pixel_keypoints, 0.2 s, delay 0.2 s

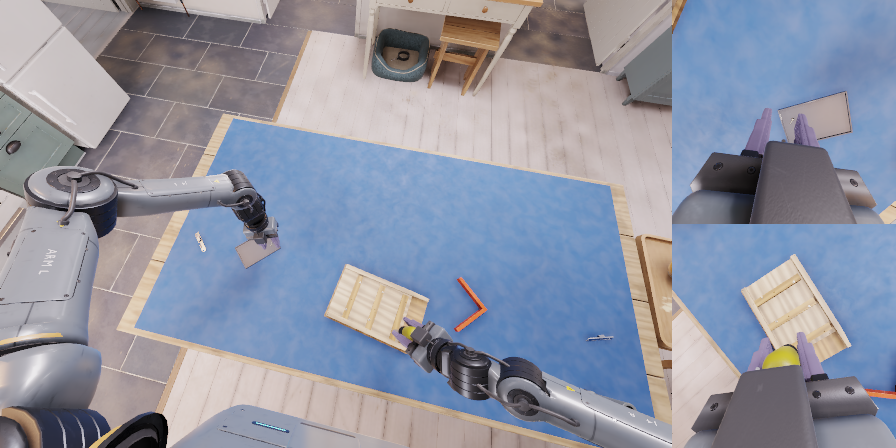R 181 282 677, -37 -1 93, 70 -66 27, 36. L -223 67 865, 9 55 83, -99 12 3, 35. Base. Camera 934, 0 -36 -93

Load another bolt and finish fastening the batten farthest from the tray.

R599688499563660506568651492 L425494578423525561438528559 B500500500
